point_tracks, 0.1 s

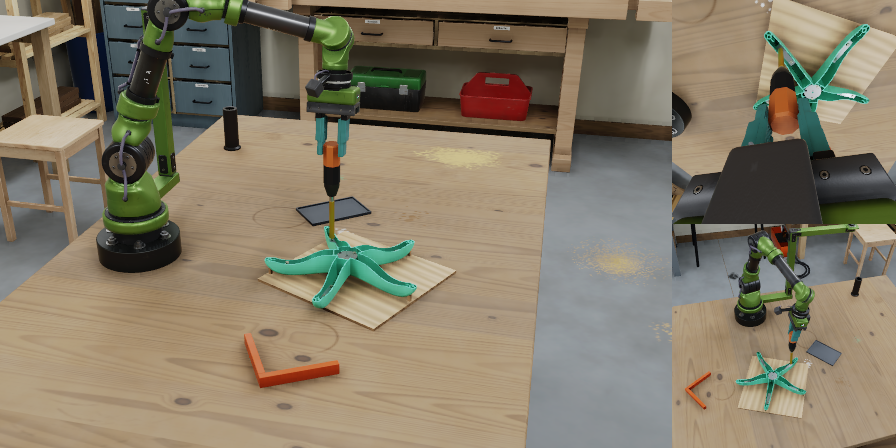R -8 -148 1635, -4 95 32, 97 11 -22, 31. Camera 809, -1 -90 -44
0: (333.1, 86.9, 1.597)
1: (318.2, 146.6, 1.641)
2: (343.4, 149.1, 1.630)

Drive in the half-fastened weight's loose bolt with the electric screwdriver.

0: (331.7, 86.0, 1.604)
1: (320.3, 146.3, 1.644)
2: (340.5, 147.8, 1.635)
